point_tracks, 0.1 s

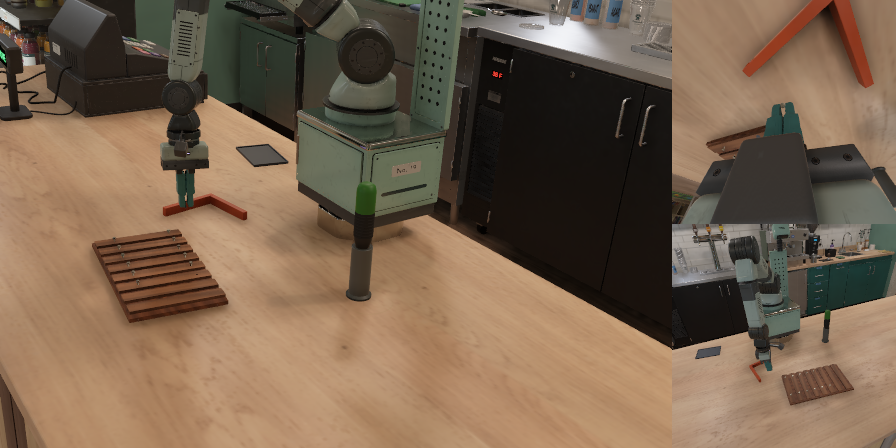R -320 -51 1714, -3 95 31, 96 -7 29, 6. Camera 736, 6 -91 -41
0: (183.1, 144.0, 1.677)
1: (178.8, 199.6, 1.711)
2: (191.1, 198.8, 1.718)

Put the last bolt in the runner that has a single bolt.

0: (183.0, 152.6, 1.614)
1: (179.3, 207.9, 1.660)
2: (189.0, 207.2, 1.666)
